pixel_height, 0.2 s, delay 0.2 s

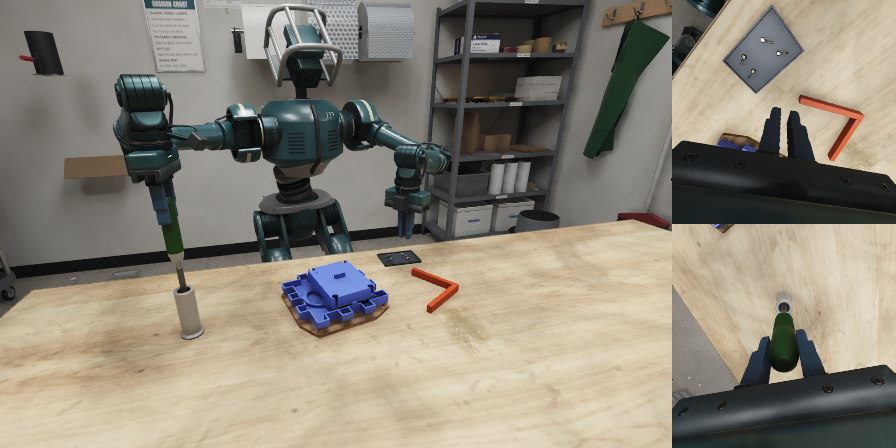R -319 197 596, 0 100 0, 13 0 -99, 30. L 180 353 853, 0 100 -1, 74 0 -67, 10. Base. Camera 466, -1 35 94, 100 2 0

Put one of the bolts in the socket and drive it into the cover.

R168176337500500500470 L387232088500537500501 B500500500
